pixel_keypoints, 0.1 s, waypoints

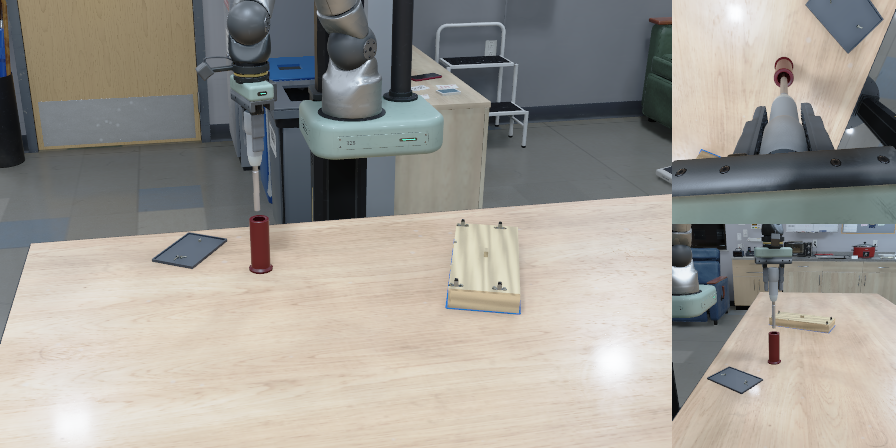R -156 -156 1646, 0 92 39, -43 -35 83, 35. Base. Camera 771, 0 -92 -39

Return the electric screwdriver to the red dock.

R416283499423380502413371497 B500501500
